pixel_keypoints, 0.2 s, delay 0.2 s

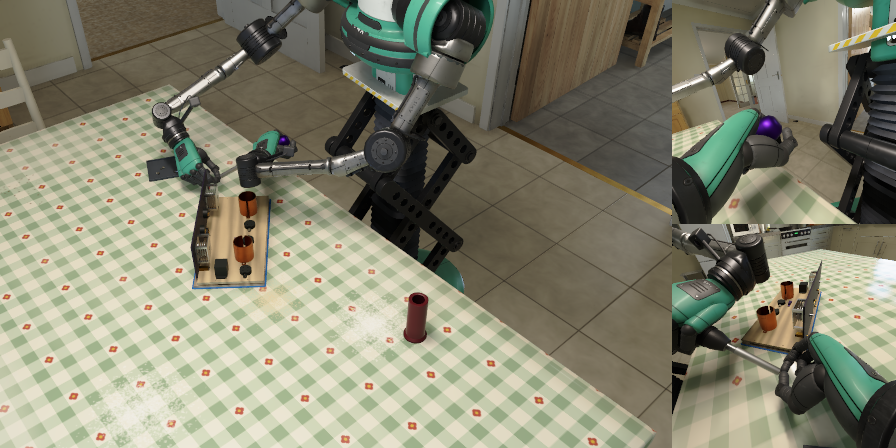R -301 -115 1789, 67 55 50, 6 63 -77, 0, tips 18 39 106, 19 51 108, 7 45 63, -10 43 56, -22 42 51. L -117 -184 1789, 48 21 85, 20 92 -33, 0, tips 35 -64 103, 20 -37 69, 5 -36 69, -9 -31 65, -21 -29 63. Base. Camera 1069, -1 -77 -63

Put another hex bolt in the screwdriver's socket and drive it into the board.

R348392500384429500384436500t499500500i500499500m500500500r500500500l500500501 L428370499455397499454387499t499499499i501490487m500493488r499490487l500491484
